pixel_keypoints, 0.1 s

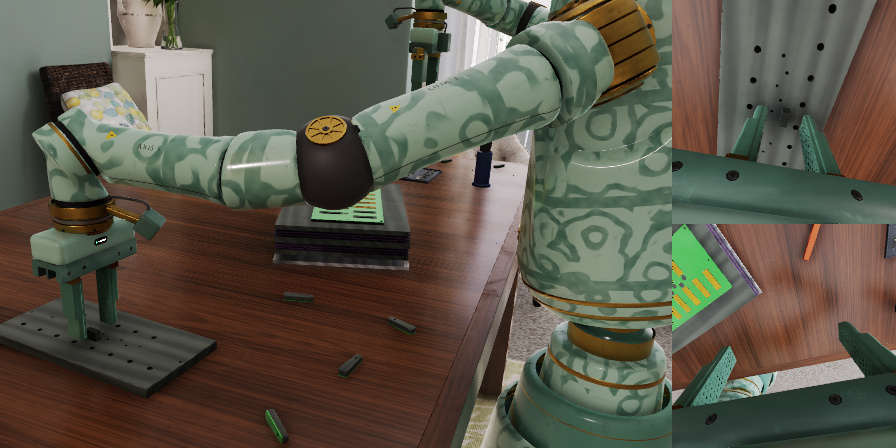R 182 -280 1288, -4 95 31, 37 -27 89, 110. L -292 116 744, -4 95 31, -45 26 -85, 36. Base. Camera 391, 4 -95 -31

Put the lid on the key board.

L249511505239665504276638504
